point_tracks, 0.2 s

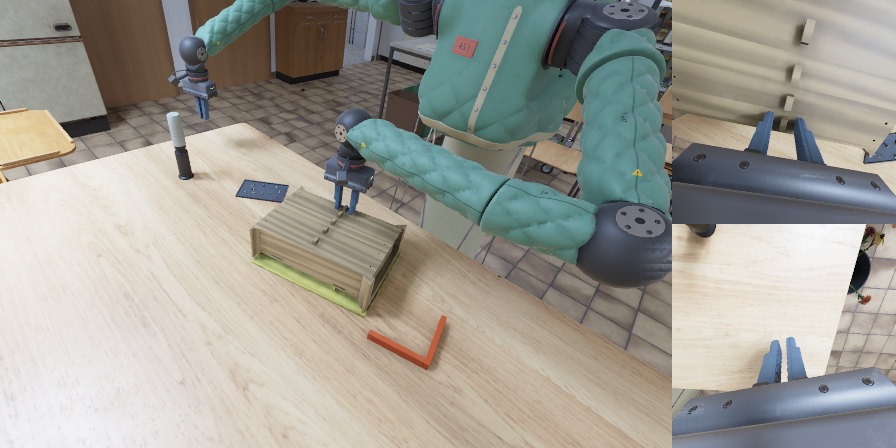R -469 -387 1205, -9 78 63, -88 -35 32, 9. L 23 -44 866, -9 78 62, -88 -36 32, 30. Base. Camera 621, 9 -77 -63
0: (197.5, 79.3, 1.130)
1: (206.3, 115.4, 1.200)
2: (200.1, 113.4, 1.209)
10: (349.5, 164.3, 0.791)
11: (335.7, 202.5, 0.874)
12: (352.8, 209.1, 0.858)
base: (0.000, 0.000, 0.000)

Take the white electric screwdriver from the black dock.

0: (197.7, 78.9, 1.129)
1: (206.5, 115.1, 1.200)
2: (200.2, 113.0, 1.209)
10: (349.8, 163.7, 0.791)
11: (335.8, 202.0, 0.874)
12: (353.2, 208.6, 0.858)
